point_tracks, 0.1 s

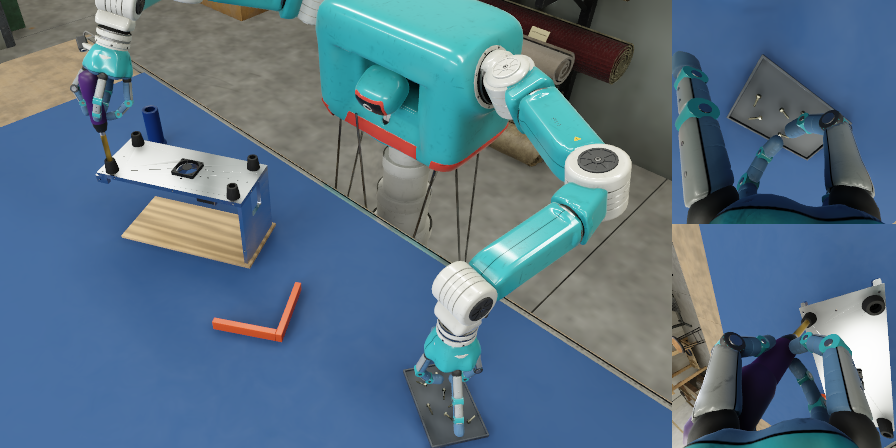R -437 -204 1160, -29 90 33, 95 22 24, 24, tips 0 -21 121, 17 0 118, 0 16 118, -21 0 120. L 178 256 1018, -1 75 67, 100 -4 6, 8, tips 0 11 111, 95 0 109, 0 -11 111, -95 0 109. Base. Camera 910, 1 -75 -66
0: (110.4, 48.6, 1.120)
1: (86.7, 109.5, 1.154)
2: (111.3, 115.8, 1.165)
3: (0.000, -0.021, 0.121)
4: (0.017, 0.000, 0.118)
5: (0.000, 0.016, 0.118)
6: (-0.021, 0.000, 0.120)
10: (454.4, 334.0, 0.938)
11: (453.2, 379.9, 1.019)
12: (436.1, 380.9, 1.017)
13: (0.000, 0.011, 0.111)
14: (0.095, 0.000, 0.109)
15: (0.000, -0.011, 0.111)
16: (-0.095, 0.000, 0.109)
base: (0.000, 0.000, 0.000)

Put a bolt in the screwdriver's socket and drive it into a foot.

0: (110.5, 52.2, 1.124)
1: (91.4, 113.9, 1.161)
2: (107.9, 118.0, 1.168)
3: (-0.001, 0.003, 0.106)
4: (0.002, -0.011, 0.110)
5: (-0.011, 0.001, 0.110)
6: (0.013, -0.009, 0.093)
10: (454.2, 334.2, 0.938)
11: (453.0, 380.0, 1.019)
12: (436.0, 381.0, 1.017)
14: (0.096, 0.000, 0.109)
16: (-0.096, 0.000, 0.109)
